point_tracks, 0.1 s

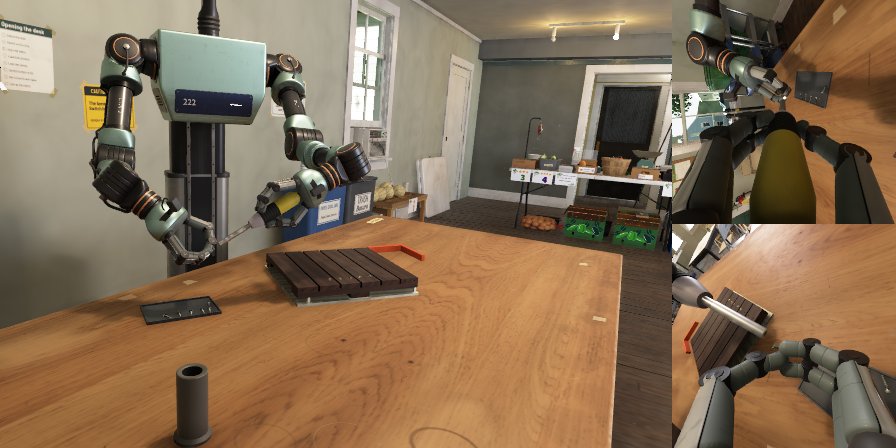R -263 64 997, 76 63 17, -38 64 -67, 0, tips 0 -4 129, 12 4 130, -12 3 130. L -149 -20 1031, -80 53 -29, 38 81 44, 23, tips 0 21 146, 12 -18 146, -12 -21 146. Base. Camera 1168, 5 -98 -21
0: (162.9, 217.3, 0.977)
1: (212.3, 250.4, 1.004)
2: (207.0, 256.8, 0.990)
3: (0.000, -0.004, 0.129)
4: (0.012, 0.004, 0.130)
5: (-0.012, 0.003, 0.130)
10: (311.3, 185.7, 1.065)
11: (270.7, 221.7, 1.041)
12: (261.9, 205.4, 1.022)
13: (0.000, 0.021, 0.146)
14: (0.012, -0.018, 0.146)
15: (-0.012, -0.021, 0.146)
base: (0.000, 0.000, 0.000)

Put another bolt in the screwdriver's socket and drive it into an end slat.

0: (162.9, 217.2, 0.977)
1: (212.2, 250.3, 1.004)
2: (206.9, 256.8, 0.990)
3: (0.000, 0.001, 0.125)
4: (0.012, -0.001, 0.127)
5: (-0.012, -0.001, 0.127)
10: (311.2, 185.3, 1.065)
11: (269.1, 218.6, 1.037)
12: (263.3, 208.0, 1.025)
13: (0.000, -0.002, 0.136)
14: (0.012, -0.001, 0.140)
15: (-0.012, -0.003, 0.139)
